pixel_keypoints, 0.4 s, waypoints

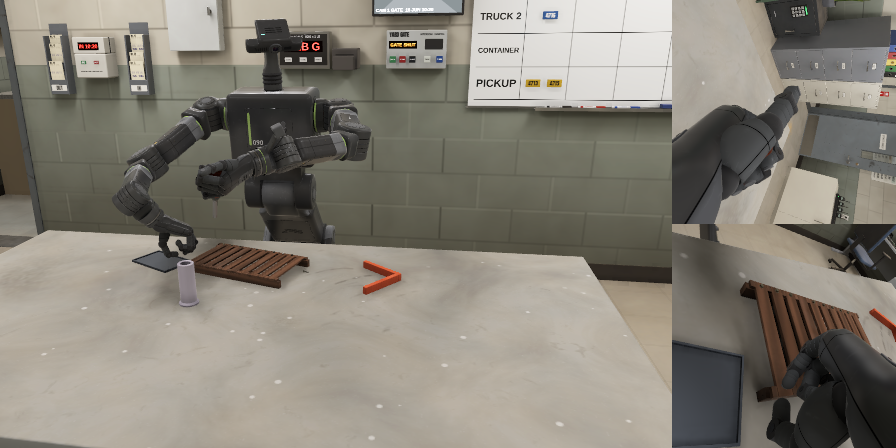R -426 92 1592, 6 94 33, 87 -22 45, 3, tips 18 34 107, 18 60 108, 7 43 74, -10 40 66, -21 39 59. L -319 -128 1263, -96 -23 -14, 12 -83 54, 0, tips 67 -94 79, 22 -46 77, 5 -41 72, -12 -40 72, -29 -52 77. Base. Camera 618, -1 -95 -31

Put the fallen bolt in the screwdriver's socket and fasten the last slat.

R339487500343549501348547499i500501500m500500500r500500500l500501501 L408430501355405501353416501t498498500i500500496m500499496r500499498l500500499 B501502525
